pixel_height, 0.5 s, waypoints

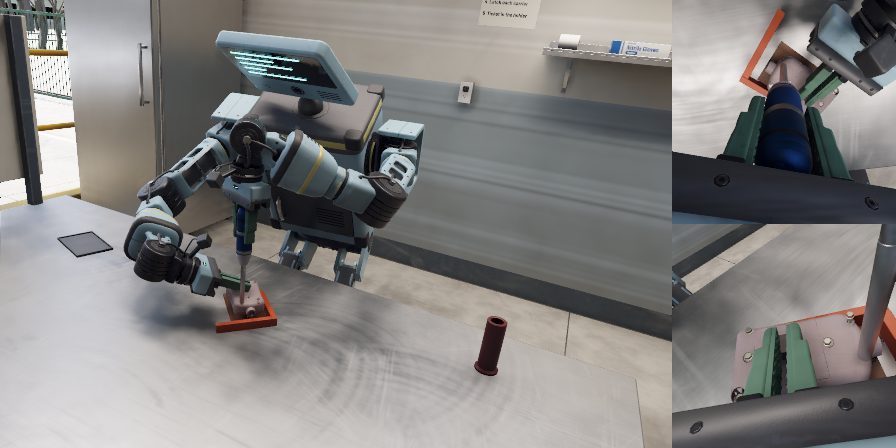R -162 551 1021, 87 37 32, 35 -1 -94, 7. L -156 399 961, -1 100 -1, -66 0 75, 33. Base. Camera 603, 3 35 94, 100 -10 0

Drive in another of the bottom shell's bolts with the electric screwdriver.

R243285049500500501493 L243236198501500500467 B500500500
